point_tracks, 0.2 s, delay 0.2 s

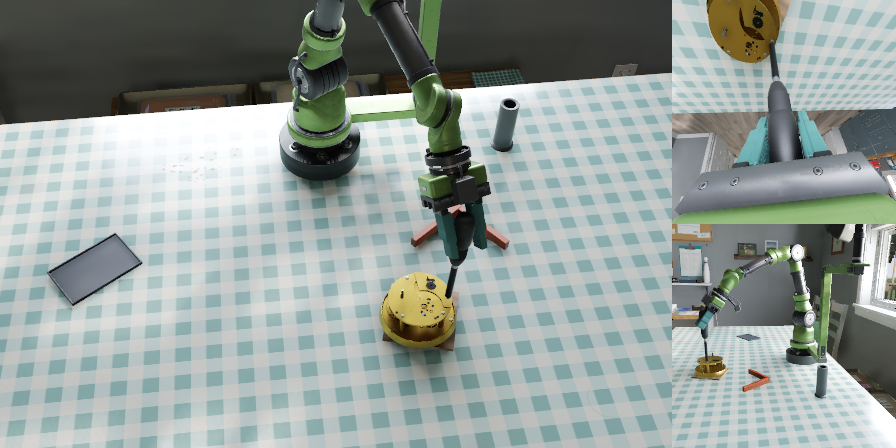R 201 33 1263, 23 93 27, 92 -30 25, 39. Camera 1974, 0 -65 -76
0: (449.9, 170.4, 1.230)
1: (447.5, 249.7, 1.256)
2: (481.0, 238.2, 1.271)

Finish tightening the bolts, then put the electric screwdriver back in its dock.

0: (450.0, 172.9, 1.238)
1: (450.4, 250.6, 1.265)
2: (478.1, 241.1, 1.278)
